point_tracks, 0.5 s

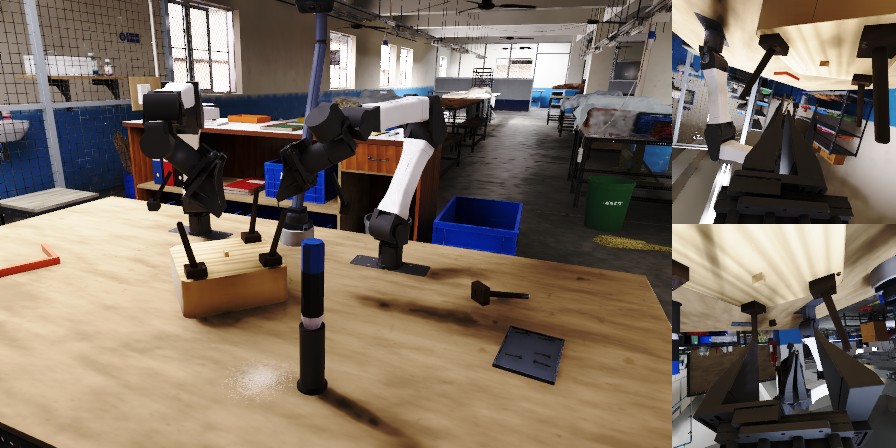R -258 -33 1023, 76 61 23, -10 -24 97, 75. L -121 -59 1036, -87 37 31, -18 36 -92, 6. Camera 1220, 2 -95 -30
0: (172.0, 173.4, 0.995)
1: (214.6, 212.7, 0.977)
2: (220.6, 203.9, 1.068)
10: (327.5, 174.5, 0.999)
11: (279.1, 198.1, 1.025)
12: (282.4, 194.6, 1.048)

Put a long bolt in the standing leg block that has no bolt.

10: (307.7, 203.5, 1.022)
11: (262.9, 216.0, 1.073)
12: (267.0, 212.1, 1.089)
